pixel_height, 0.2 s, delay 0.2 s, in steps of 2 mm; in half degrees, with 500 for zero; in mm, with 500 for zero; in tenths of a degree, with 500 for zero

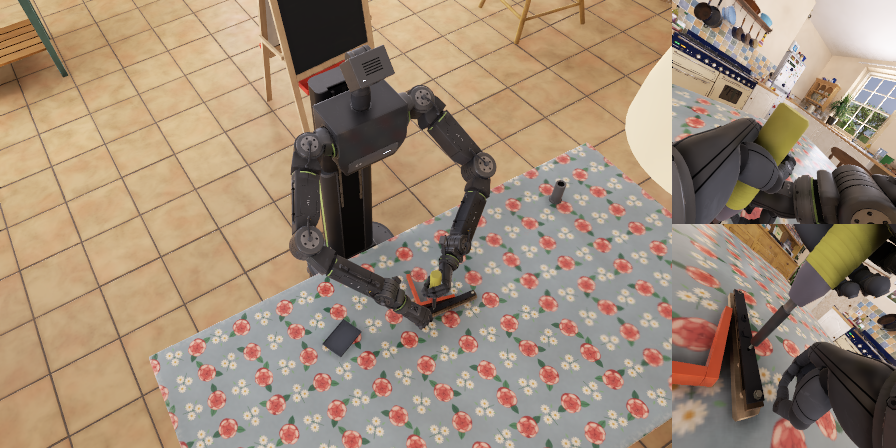R 175 1719 878, 14 99 -4, 94 -14 -32, 0, tips 14 34 90, 16 42 91, 5 38 53, -9 36 47, -19 35 43. L 174 1564 907, -89 21 -40, -39 10 91, 0, tips 14 -39 100, 18 -43 105, 5 -34 100, -10 -38 103, -23 -42 91. Base. Camera 2513, -5 80 60, 100 6 0

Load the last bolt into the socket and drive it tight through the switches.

R421322397500500500501t501505498i501496498m500500500r500500500l500500500 L423290475500500499500t504477487i498526486m500502499r500500500l500501500 B500500500
